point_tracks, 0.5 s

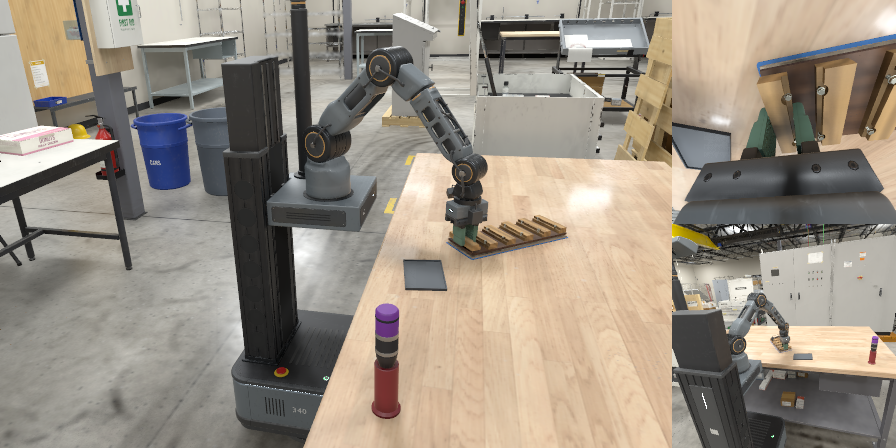R 340 37 1408, 2 93 38, 92 -16 34, 24. Base. Camera 616, -3 -92 -38
0: (466.8, 194.2, 1.362)
1: (456.6, 238.6, 1.400)
2: (470.5, 235.8, 1.415)
base: (0.000, 0.000, 0.000)

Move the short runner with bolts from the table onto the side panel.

0: (466.6, 196.9, 1.365)
1: (460.3, 240.4, 1.407)
2: (466.7, 239.1, 1.414)
base: (0.000, 0.000, 0.001)
